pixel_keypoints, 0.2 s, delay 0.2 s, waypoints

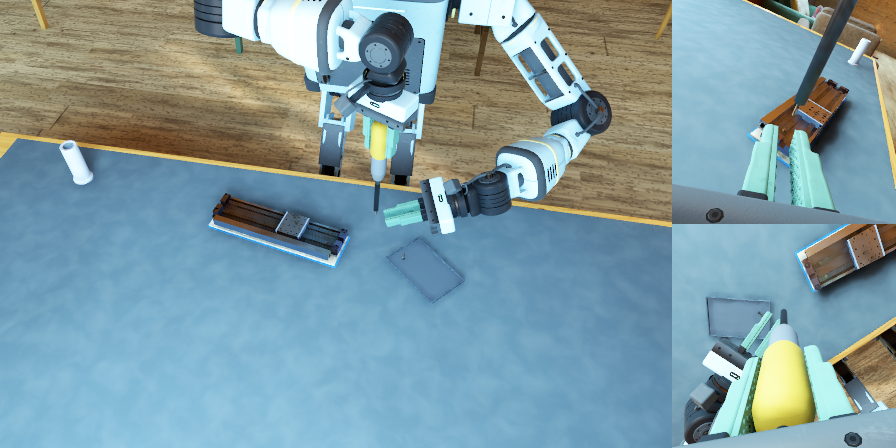R 80 -142 1031, 1 65 76, -80 -45 39, 34. L 113 -14 1179, -96 23 16, -10 -82 56, 12. Base. Camera 1013, -1 -65 -76

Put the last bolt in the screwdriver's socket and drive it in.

R525316542527397545518390532 L608462488554490510560511517 B500499500
